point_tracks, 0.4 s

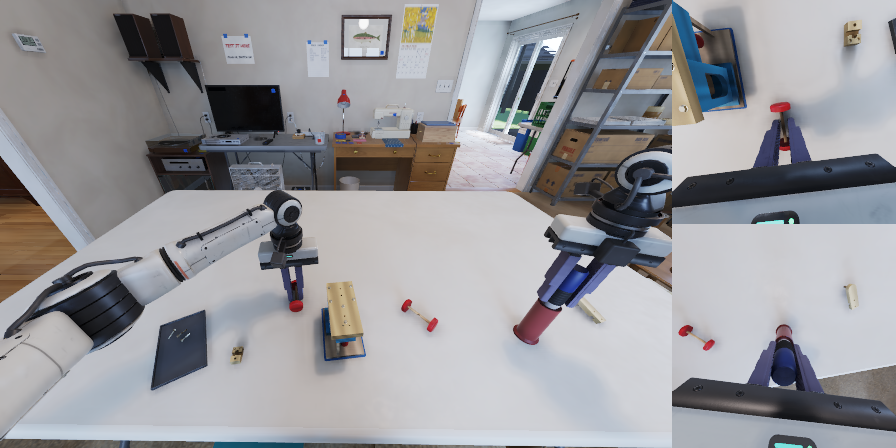R 439 143 445, 0 84 55, 93 19 -30, 30. L -107 185 592, 0 84 54, -99 9 -13, 15. Base. Camera 499, 0 -84 -54
0: (593.8, 248.1, 0.380)
1: (540.8, 291.5, 0.453)
2: (571.9, 298.7, 0.438)
10: (289.5, 258.8, 0.527)
11: (287.9, 294.0, 0.590)
12: (301.3, 292.3, 0.594)
base: (0.000, 0.000, 0.000)

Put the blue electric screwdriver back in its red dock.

0: (594.2, 248.4, 0.379)
1: (534.6, 290.4, 0.455)
2: (579.4, 300.7, 0.434)
